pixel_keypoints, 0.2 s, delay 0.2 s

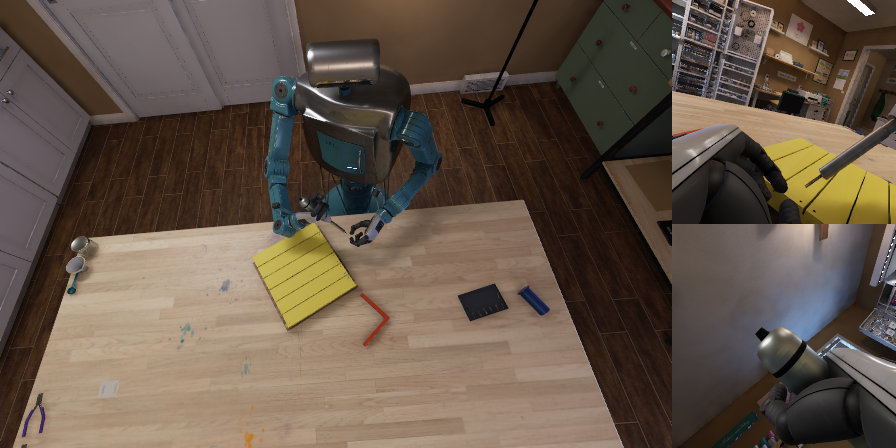R -32 -97 1040, 63 -77 -9, 43 44 -79, 0, tips 35 63 103, 20 37 69, 5 36 68. L 51 49 1161, -86 27 43, 4 -81 58, 3, tips 18 -34 106, 18 -60 108, 7 -43 74. Base. Camera 1157, -6 -45 -89

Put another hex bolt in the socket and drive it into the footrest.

R464498480489458478491462479t499501499i502508488m500510489 L544510504514518505514526505t500500500i500500500m500500500 B500500500
